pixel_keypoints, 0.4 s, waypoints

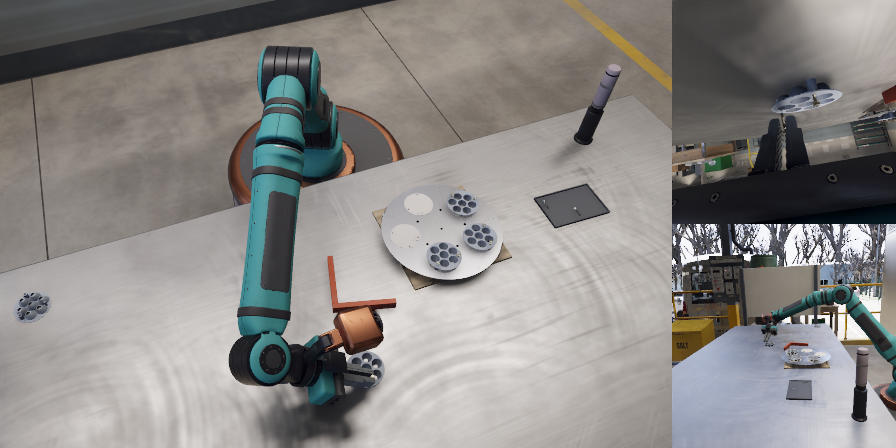R 56 284 1066, 81 27 52, -14 -77 63, 6. Base. Camera 1046, 0 -63 -78

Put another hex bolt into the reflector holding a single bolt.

R475713503530735505528720501 B500500500
